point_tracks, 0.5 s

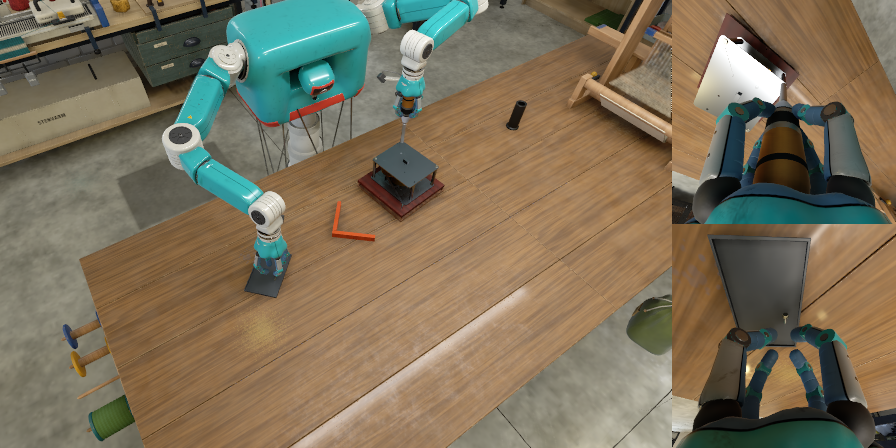R -175 120 1201, -4 73 68, 55 59 -60, 24, tips 0 -19 123, 19 0 123, 0 18 123, -19 0 123. L 219 -349 1343, 0 61 79, -56 -66 51, 28, tips 0 20 122, 21 0 122, 0 -21 122, -20 0 121. Base. Camera 1845, 0 -62 -79
0: (268.8, 235.7, 1.119)
1: (268.1, 261.4, 1.215)
2: (275.5, 271.7, 1.188)
3: (0.000, -0.019, 0.123)
4: (0.019, 0.000, 0.123)
5: (0.000, 0.018, 0.123)
6: (-0.019, 0.000, 0.123)
10: (411.2, 75.8, 1.248)
11: (400.9, 105.9, 1.355)
12: (411.0, 114.1, 1.331)
13: (0.000, 0.020, 0.122)
14: (0.021, 0.000, 0.122)
15: (0.000, -0.021, 0.122)
16: (-0.020, 0.000, 0.121)
base: (0.000, 0.000, 0.000)

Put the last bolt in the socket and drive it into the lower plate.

0: (268.9, 235.9, 1.119)
1: (268.2, 261.6, 1.215)
2: (275.6, 271.9, 1.188)
4: (0.018, 0.000, 0.123)
5: (0.000, 0.018, 0.124)
6: (-0.018, 0.000, 0.123)
10: (411.2, 77.2, 1.251)
11: (402.5, 108.1, 1.355)
12: (409.3, 113.8, 1.338)
13: (0.000, 0.000, 0.111)
14: (-0.009, 0.003, 0.104)
15: (0.000, 0.010, 0.102)
16: (0.008, 0.002, 0.104)
